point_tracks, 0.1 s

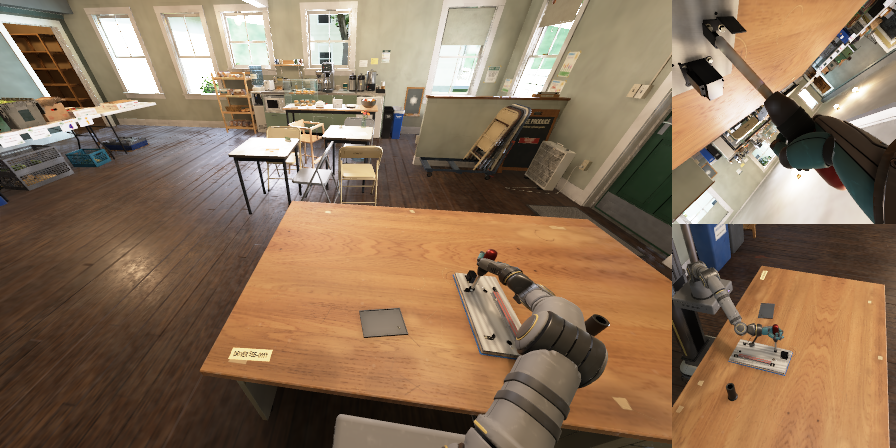R 541 104 803, 46 -48 75, -89 -19 42, 0, tips 30 55 85, 16 30 60, 4 29 59. Base. Camera 732, 0 -80 -59
0: (488.0, 273.8, 0.713)
1: (489.4, 252.8, 0.798)
2: (482.8, 251.4, 0.807)
3: (0.030, 0.055, 0.085)
4: (0.016, 0.030, 0.060)
5: (0.004, 0.029, 0.059)
base: (0.000, 0.000, 0.000)

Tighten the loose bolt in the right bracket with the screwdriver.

0: (488.2, 273.3, 0.711)
1: (489.5, 252.5, 0.798)
2: (483.0, 251.1, 0.806)
3: (0.029, 0.062, 0.081)
4: (0.018, 0.037, 0.045)
5: (0.005, 0.039, 0.046)
